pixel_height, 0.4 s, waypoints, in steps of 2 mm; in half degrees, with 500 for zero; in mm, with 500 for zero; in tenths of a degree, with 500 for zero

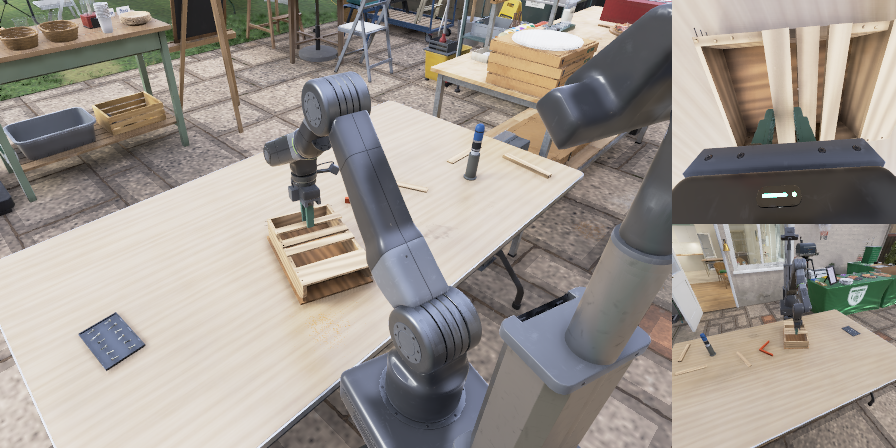R -81 779 1035, 4 99 -10, 40 -11 -91, 27. Base. Camera 1645, 0 61 79, 100 0 0

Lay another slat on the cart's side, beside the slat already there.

R307221430500500500474 B500500500
